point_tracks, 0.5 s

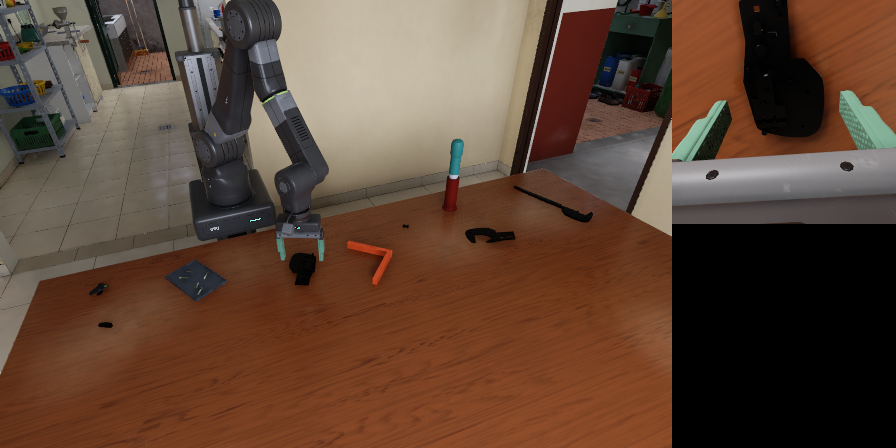R -92 84 1088, 4 83 56, -100 -1 9, 94. Base. Camera 703, -4 -84 -55
0: (297.0, 217.0, 1.021)
1: (322.0, 254.6, 1.083)
2: (280.3, 253.7, 1.093)
base: (0.000, 0.000, 0.000)

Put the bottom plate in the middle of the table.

0: (297.3, 220.9, 1.027)
1: (321.9, 258.5, 1.088)
2: (280.4, 257.2, 1.099)
